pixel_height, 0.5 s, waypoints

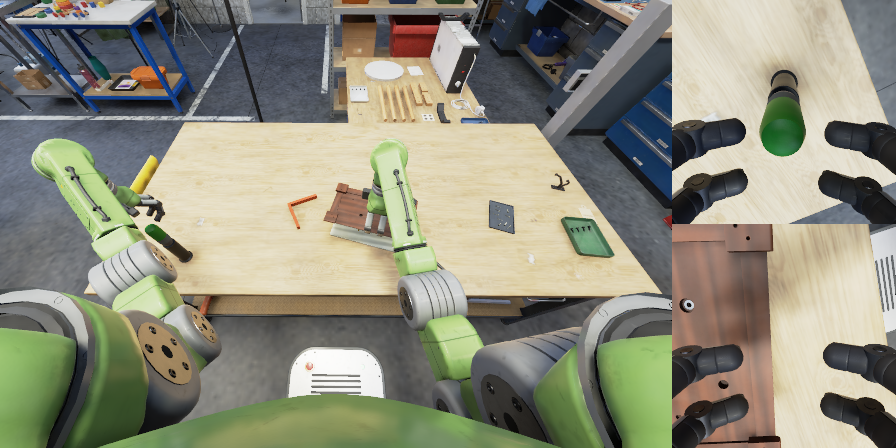R 128 612 403, 3 100 -4, -29 -3 -96, 47, tips 19 -32 131, 18 32 131, -18 32 130, -18 -32 131. L -566 592 377, 1 100 1, -51 1 -86, 47, tips 18 32 131, 18 -31 131, -18 -31 130, -18 31 130. Base. Camera 808, 0 84 54, 100 0 0

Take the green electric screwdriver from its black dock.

R376222197500500500501t500500500i500500500m500500500r500500500 L164239132500500500497t500499499i500501499m500502500r500499500 B500500500
